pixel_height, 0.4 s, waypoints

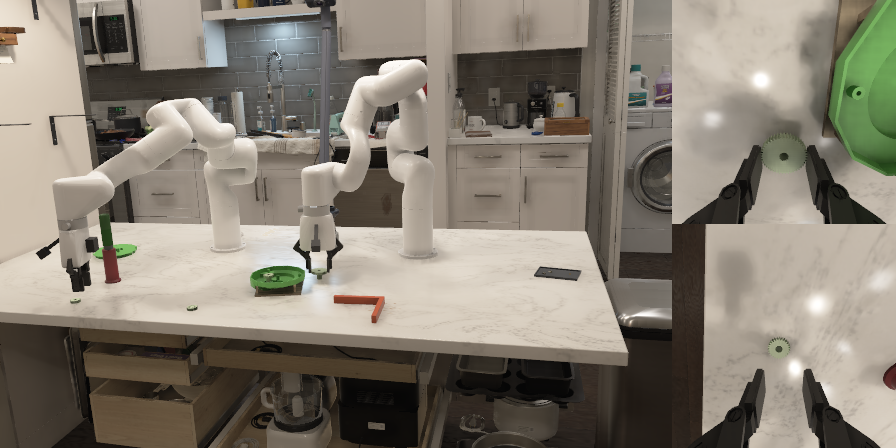R -728 543 1711, 0 100 -1, 1 1 100, 40. L -77 559 1809, -1 100 2, -100 -1 3, 46. Camera 603, -1 24 97, 100 5 0

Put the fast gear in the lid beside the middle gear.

R080279060500500500500 L318263044500500500515
